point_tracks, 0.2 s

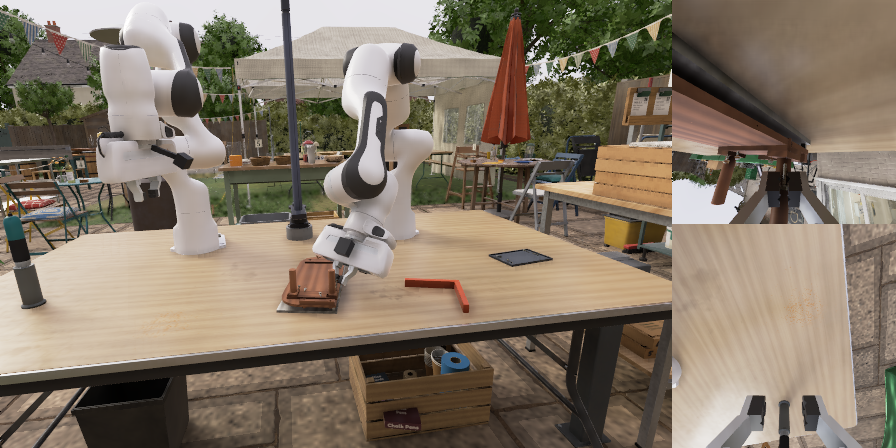R -398 -64 738, 3 97 25, -14 25 -96, 30. L 9 126 817, -42 86 -27, 81 22 -55, 6. Camera 380, -3 -97 -25
0: (136.1, 133.7, 0.708)
1: (153.6, 190.6, 0.762)
2: (137.9, 194.6, 0.714)
10: (359.8, 232.2, 0.849)
11: (343.7, 278.8, 0.809)
12: (334.5, 275.4, 0.824)

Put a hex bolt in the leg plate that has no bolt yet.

0: (136.0, 133.7, 0.708)
1: (153.5, 190.6, 0.762)
2: (137.8, 194.6, 0.714)
10: (359.8, 234.2, 0.851)
11: (342.7, 280.4, 0.812)
12: (335.6, 277.8, 0.823)
